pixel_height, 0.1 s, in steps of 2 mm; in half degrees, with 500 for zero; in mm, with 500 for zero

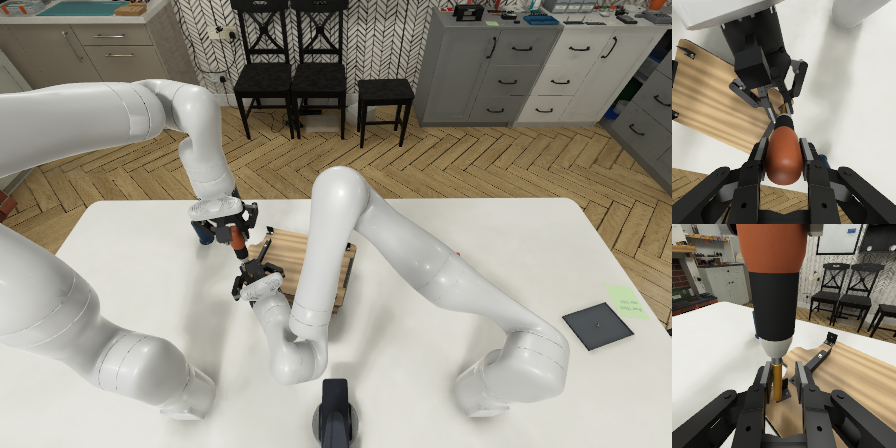R -219 682 410, -49 30 82, 86 0 51, 26. L -231 552 422, -1 100 -1, -96 -1 -26, 34. Camera 1581, 0 77 63, 100 0 0

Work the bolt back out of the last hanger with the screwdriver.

L234233515500478499466
